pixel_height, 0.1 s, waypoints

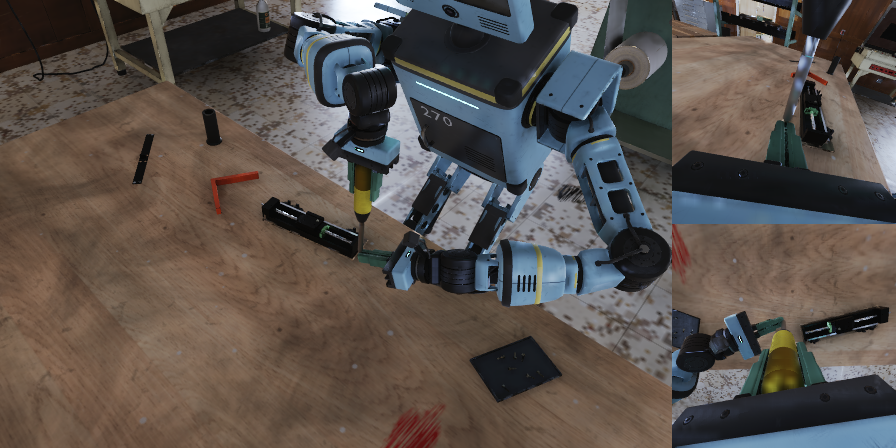R 58 611 746, 0 100 0, -84 0 55, 35. L 67 787 737, -83 30 47, 49 0 87, 2. Base. Camera 879, 0 68 73, 100 -1 0

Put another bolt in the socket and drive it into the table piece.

R364189270500512501490 L364255093500500500499 B500501500
